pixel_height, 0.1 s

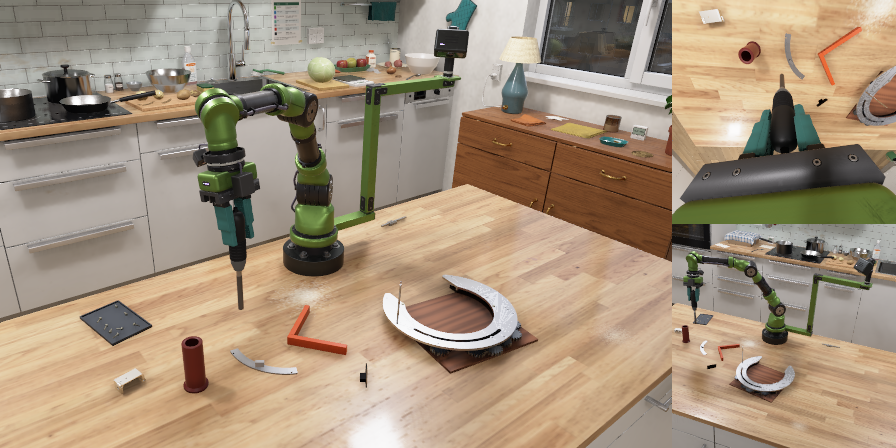R -161 434 880, 13 99 -9, 61 0 79, 30. Camera 747, 1 42 91, 100 -3 0

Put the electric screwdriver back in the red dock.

R212243303499514500470
